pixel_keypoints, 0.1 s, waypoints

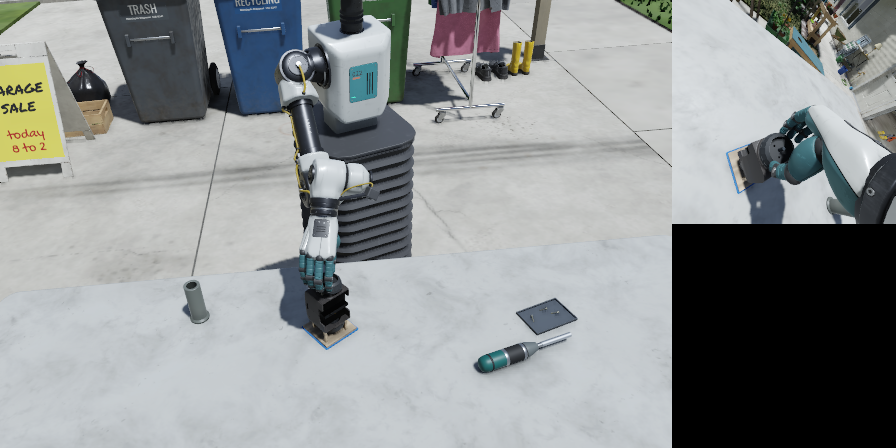R -15 117 1265, 4 83 56, -18 56 -81, 47, tips 15 16 124, 21 78 125, 4 79 125, -12 78 122, -28 80 109. Base. Camera 1750, -6 -81 -58

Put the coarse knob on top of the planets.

R489515504495571499490592512t500507500i500496500m500497499r500500500l500500500 B500501499
